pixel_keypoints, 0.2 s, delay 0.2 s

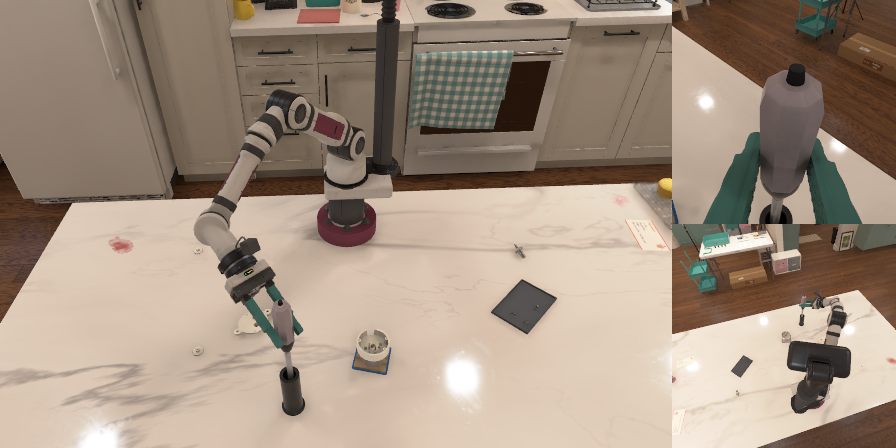R -86 195 898, 59 78 -20, -75 44 -50, 32. Camera 964, -2 -77 -64

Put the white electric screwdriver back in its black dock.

R417620548457693540449702559
